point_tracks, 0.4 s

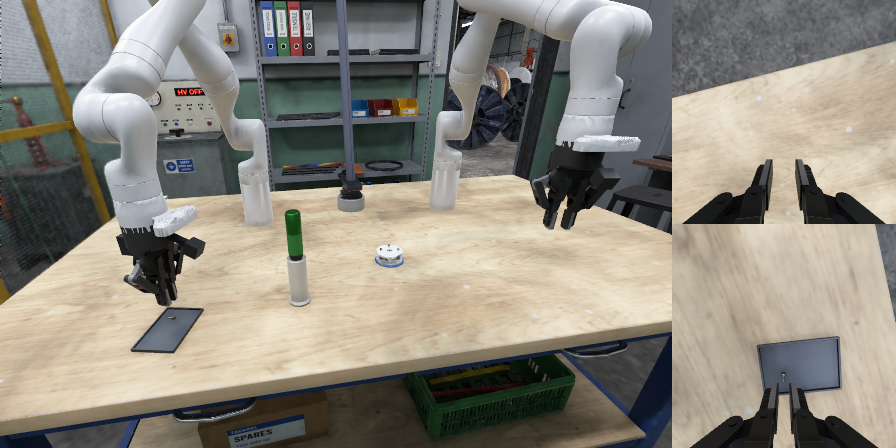R -320 127 588, 2 91 40, -18 40 -90, 11. L 439 -15 613, 3 92 40, -100 -1 9, 24. Camera 415, -2 -91 -40
0: (148.3, 232.7, 0.540)
1: (170.4, 285.4, 0.603)
2: (159.3, 295.3, 0.574)
10: (576.1, 154.1, 0.564)
11: (547.0, 215.5, 0.615)
12: (570.8, 215.6, 0.611)

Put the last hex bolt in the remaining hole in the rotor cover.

0: (155.7, 247.5, 0.551)
1: (176.9, 297.8, 0.613)
2: (165.8, 308.1, 0.585)
